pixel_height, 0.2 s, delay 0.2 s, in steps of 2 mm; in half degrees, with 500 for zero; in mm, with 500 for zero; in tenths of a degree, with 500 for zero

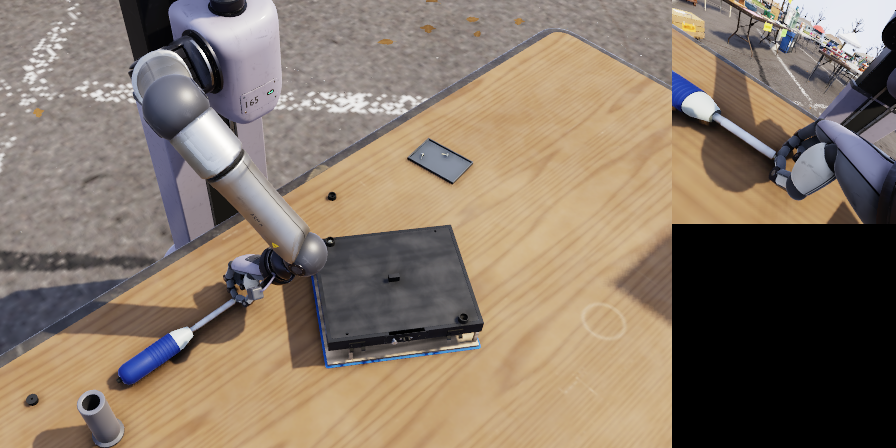R -161 1013 678, -28 93 -25, -67 0 75, 0, tips 15 33 90, 16 43 91, 6 37 56, -8 35 50. Base. Camera 1788, 1 77 64, 100 -1 0

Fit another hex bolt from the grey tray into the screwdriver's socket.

R235298387500500500500t500503499i501497498r500500500
